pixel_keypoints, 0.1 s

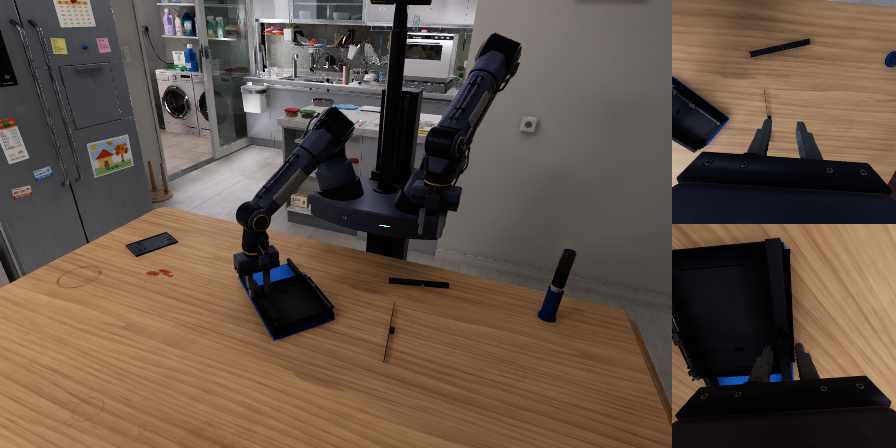R -212 182 1079, -3 89 46, -87 21 -45, 31. L 237 17 983, -3 89 45, 92 20 -33, 34. Base. Camera 723, 3 -89 -46

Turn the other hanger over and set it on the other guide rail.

R420537496432590496414598496 L600442500 B500500500
